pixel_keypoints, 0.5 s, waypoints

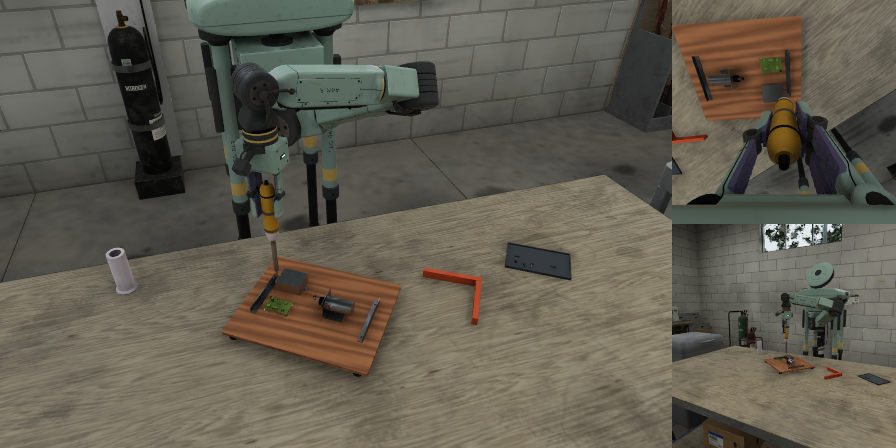R -134 -35 991, 2 81 58, -91 -22 34, 29. Base. Camera 779, -1 -81 -58

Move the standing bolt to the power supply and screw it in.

R426405524437484528428481518
